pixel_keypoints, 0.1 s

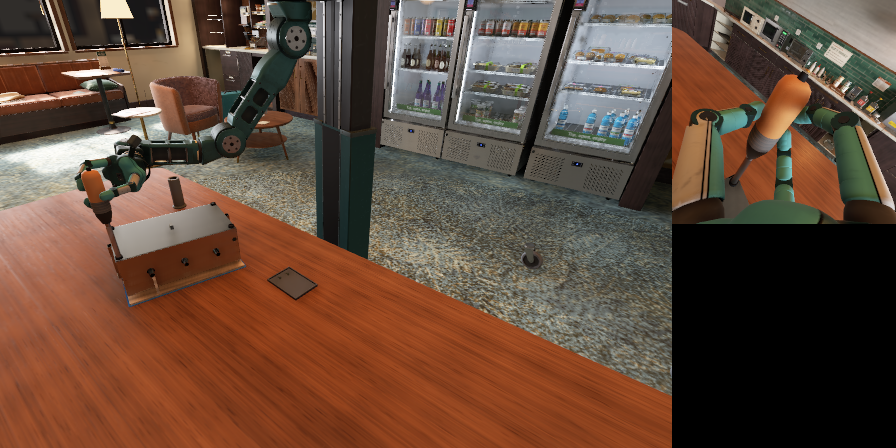R -521 -63 766, -15 53 -84, -99 -8 13, 31, tips 0 -33 151, 16 9 148, -17 10 148. Base. Camera 616, 1 -87 -50

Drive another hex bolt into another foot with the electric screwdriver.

R293423504265460507250458504t500536481i492479491m508478491 B500500500
